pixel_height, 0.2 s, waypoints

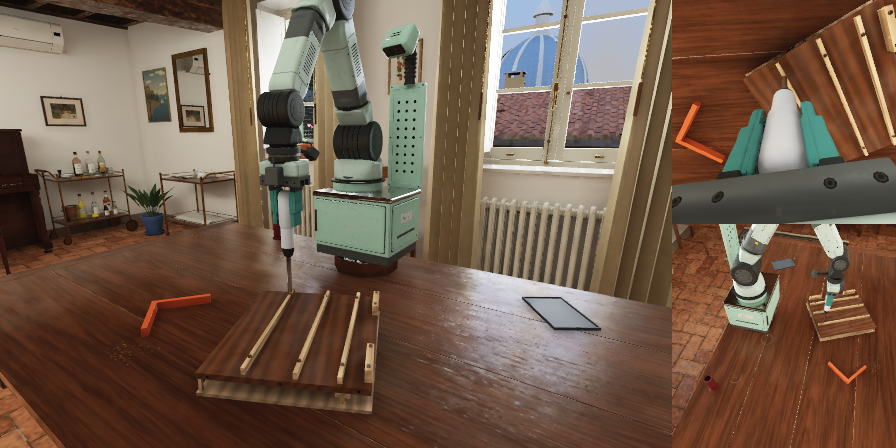R -106 178 756, 1 100 2, 89 0 -46, 34. Camera 406, 0 24 97, 100 1 0

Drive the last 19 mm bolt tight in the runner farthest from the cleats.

R286217229500499500466
